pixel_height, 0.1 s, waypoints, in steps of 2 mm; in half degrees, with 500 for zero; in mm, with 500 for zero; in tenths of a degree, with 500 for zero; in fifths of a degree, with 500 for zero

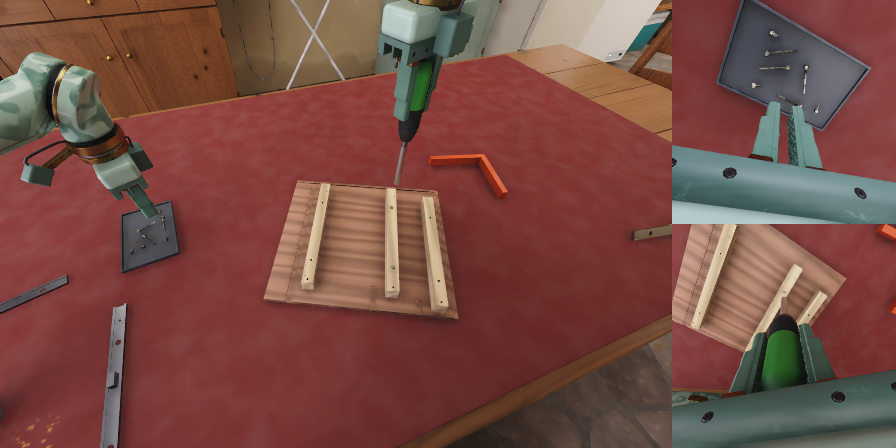R 107 206 389, 0 100 0, 79 0 61, 30. L -342 385 360, 2 100 -1, -63 2 77, 10. Base. Head -8 50. Camera 1205, 0 77 64, 100 0 0

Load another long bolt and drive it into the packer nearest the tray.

R411105500499500500490 L141208407500489502500 B500500500 E501500
